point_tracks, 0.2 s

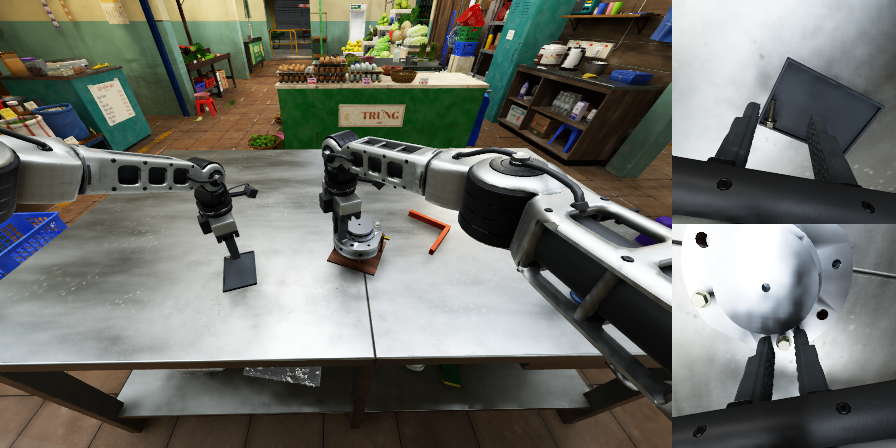R 10 19 594, -1 77 63, 38 59 -71, 19. L -263 61 618, 0 77 64, 51 55 -66, 44. Base. Head 0 40. Camera 491, 0 -77 -64
0: (339.8, 188.4, 0.519)
1: (335.9, 225.9, 0.608)
2: (342.1, 235.6, 0.581)
10: (217.1, 209.3, 0.540)
11: (234.9, 255.0, 0.596)
12: (229.1, 239.5, 0.639)
base: (0.000, 0.000, 0.000)
head: (0.002, 0.699)

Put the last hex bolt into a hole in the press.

0: (339.9, 188.2, 0.518)
1: (335.9, 225.8, 0.608)
2: (342.1, 235.5, 0.580)
10: (216.9, 209.3, 0.540)
11: (234.8, 255.0, 0.596)
12: (229.1, 239.5, 0.638)
